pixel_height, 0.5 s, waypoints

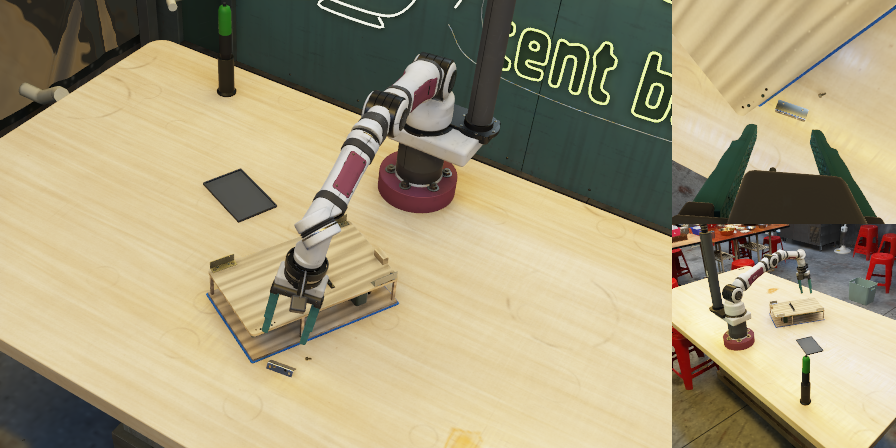R -20 1202 1083, -18 98 1, 96 18 -20, 56. Camera 1301, 4 66 75, 100 -5 0

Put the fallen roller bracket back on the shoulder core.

R282361033488521488500
